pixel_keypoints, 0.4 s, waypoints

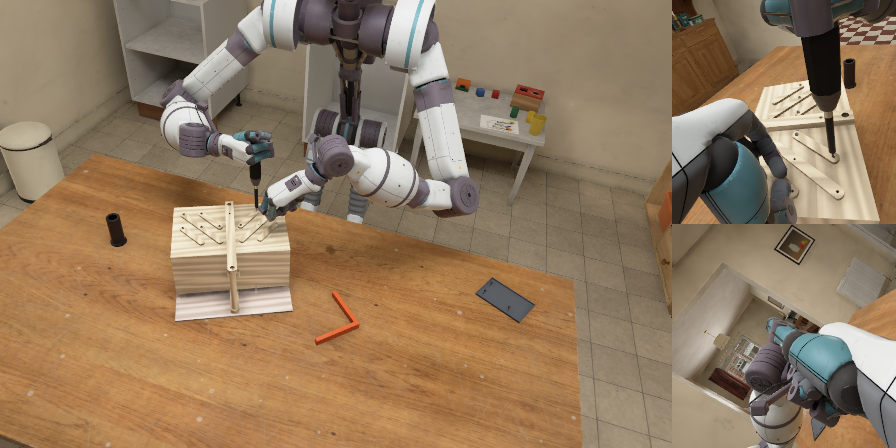R -143 -217 1401, 95 -19 24, 31 63 -72, 0, tips 84 118 99, 32 46 76, 7 44 71. L -158 -27 1457, -22 57 79, 84 -31 46, 0, tips 24 -46 133, 27 -71 136, 9 -54 93. Base. Camera 1150, 8 -75 -65

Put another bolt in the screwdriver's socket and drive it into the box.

R401389501445375501447381502t500501500i501502498m500503498 L449444500447482501438487499t500499500i500501500 B500500500
